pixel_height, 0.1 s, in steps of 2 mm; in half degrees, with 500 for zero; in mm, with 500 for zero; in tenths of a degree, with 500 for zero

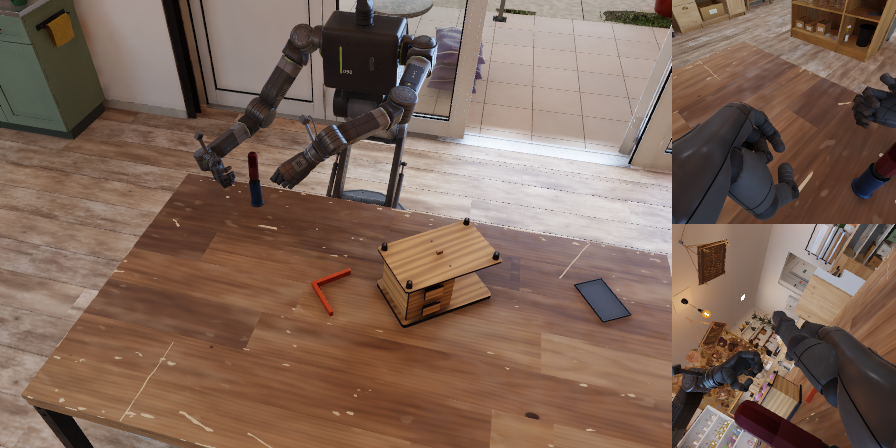R -339 1110 1472, 93 -28 -24, -28 -11 -95, 0, tips 64 96 80, 23 80 105, 4 84 110, -13 78 105, -32 69 91. L -181 1074 1355, -40 82 41, 71 0 70, 5, tips 17 -33 106, 18 -62 108, 7 -43 74, -10 -40 66, -21 -40 59. Base. Camera 2065, -1 69 73, 100 1 0

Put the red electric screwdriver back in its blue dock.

R229159490500500500500t500500500i500500500m500500500r500500500l500501499 L281177496t500500500i500500500m500500500r500500499l500500500 B500500500
